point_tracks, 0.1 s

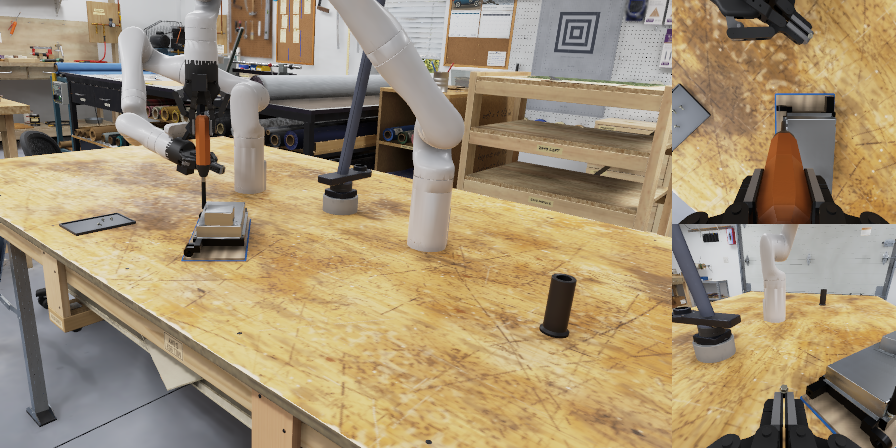R -327 -154 1489, 86 40 -33, -45 26 -86, 2. L -317 -236 1301, -6 95 31, 99 2 12, 32. Camera 1203, 5 -95 -31
0: (181.4, 151.1, 1.529)
1: (217.6, 166.0, 1.498)
2: (212.6, 167.3, 1.480)
10: (200.6, 71.5, 1.264)
11: (212.8, 124.1, 1.304)
12: (190.4, 123.2, 1.297)

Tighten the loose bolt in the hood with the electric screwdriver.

0: (181.4, 151.1, 1.529)
1: (217.4, 166.0, 1.498)
2: (212.8, 167.2, 1.481)
10: (200.6, 72.8, 1.265)
11: (206.1, 125.1, 1.303)
12: (197.3, 124.8, 1.300)
